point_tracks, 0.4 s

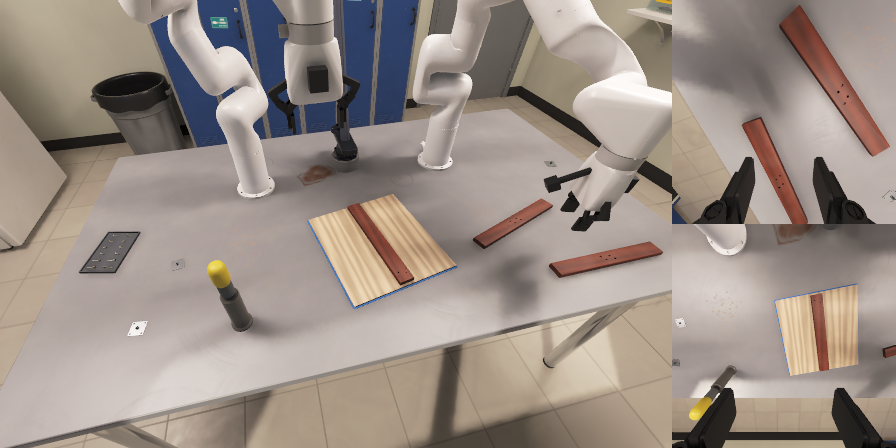R -38 -204 619, 2 71 71, 98 -17 14, 89. L 573 -24 730, 2 70 71, 13 -71 70, 58. Camera 658, -2 -71 -71
0: (311.7, 57.1, 0.534)
1: (289.1, 125.1, 0.612)
2: (342.3, 118.6, 0.627)
10: (606.6, 171.5, 0.645)
11: (569.4, 202.3, 0.758)
12: (583.0, 224.7, 0.703)

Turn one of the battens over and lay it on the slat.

0: (311.7, 57.1, 0.534)
1: (289.1, 125.2, 0.612)
2: (342.3, 118.6, 0.627)
10: (629.1, 198.5, 0.667)
11: (585.7, 224.7, 0.779)
12: (608.7, 248.0, 0.725)
